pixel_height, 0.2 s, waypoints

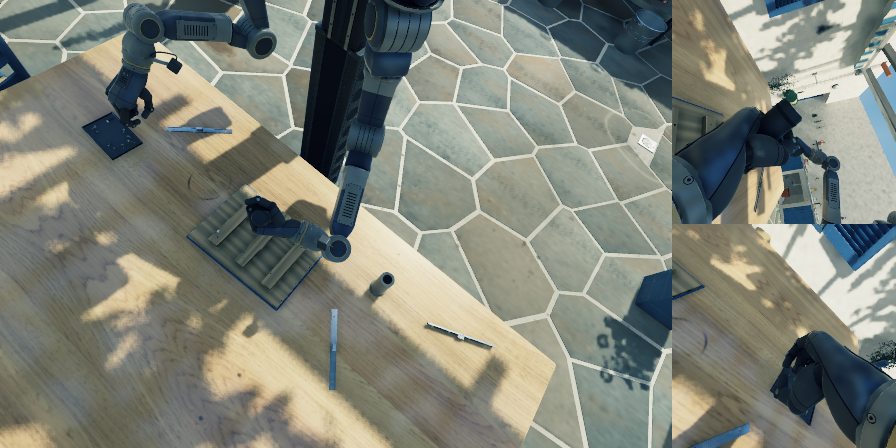R -385 779 628, 0 100 -1, -52 0 -85, 2, tips 17 35 107, 19 59 108, 6 43 74, -10 40 66, -21 40 59. L -75 705 397, -53 -37 77, 85 -21 48, 0, tips 35 -63 103, 20 -36 71, 5 -34 71, -9 -29 66, -21 -28 65. Base. Camera 907, 15 89 42, 99 -17 0

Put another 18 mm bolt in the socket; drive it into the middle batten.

R133115124498530500500t500500500i500500500m500500500r500499500l500500499 L249192215502500498500t499497499i501492484m500492486r498488489l499488480 B500500500
